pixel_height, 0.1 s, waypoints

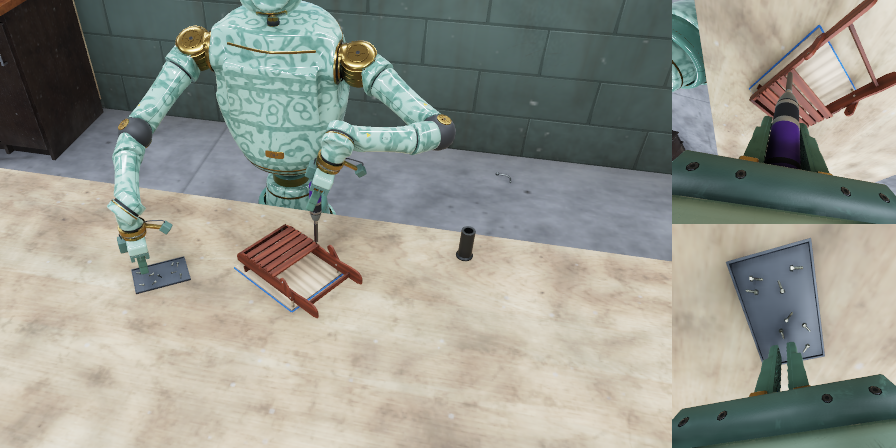R -527 1174 1209, 0 100 0, 36 0 -93, 9. L -66 998 1271, -35 94 4, -14 -1 -99, 32. Base. Camera 1214, 0 65 76, 100 0 0

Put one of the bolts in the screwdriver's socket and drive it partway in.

R143266039500501499501 L311200216500500499469 B500500500
